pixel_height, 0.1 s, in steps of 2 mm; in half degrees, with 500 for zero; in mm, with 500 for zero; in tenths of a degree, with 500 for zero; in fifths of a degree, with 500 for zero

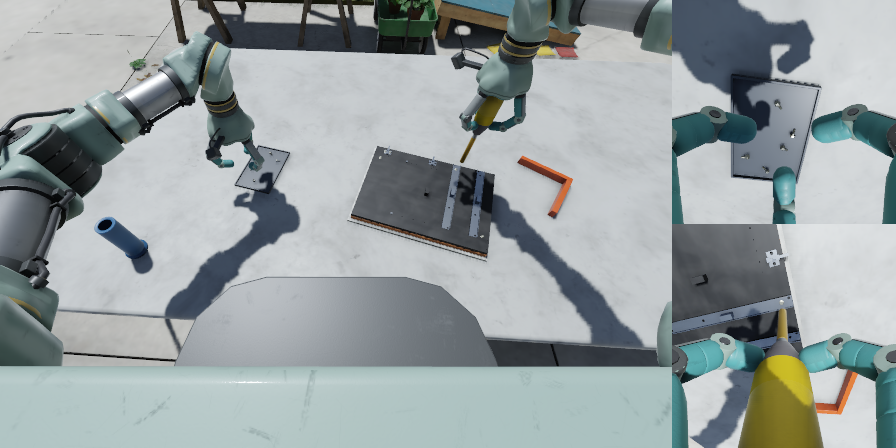R 313 431 510, 3 100 0, 89 -2 46, 28, tips 0 -24 131, 19 10 132, -19 10 132. L -219 523 489, 0 100 -1, -93 0 -36, 44, tips 0 30 133, 26 -15 133, -26 -15 133. Base. Head 0 59. Camera 1357, 0 86 52, 100 0 0

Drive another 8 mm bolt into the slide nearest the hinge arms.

R480124464500500500485t501522484i476482477m522487482 L249167403501481500499t500500500i500501500m500500500 B500500500 E500500
